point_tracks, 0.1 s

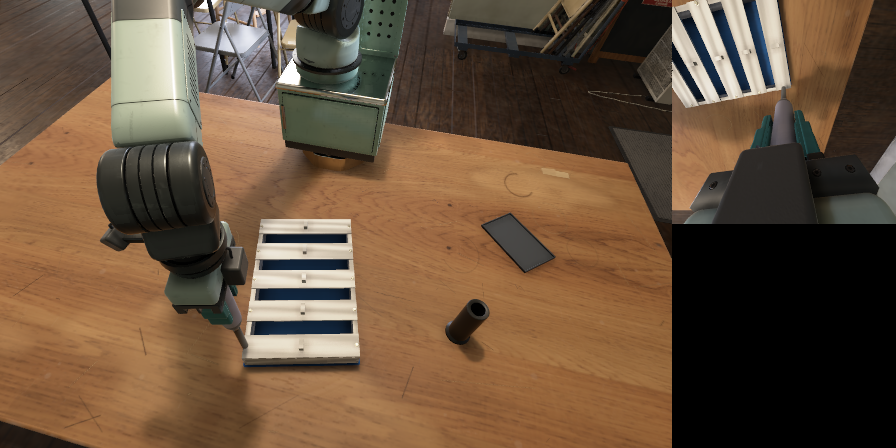R -154 108 460, -4 62 78, 2 78 -62, 30. Camera 651, 4 -61 -79
0: (197.1, 253.8, 0.366)
1: (225.4, 285.6, 0.475)
2: (218.6, 319.9, 0.444)

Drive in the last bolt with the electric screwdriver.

0: (198.0, 256.3, 0.369)
1: (224.1, 296.9, 0.469)
2: (221.5, 310.5, 0.457)
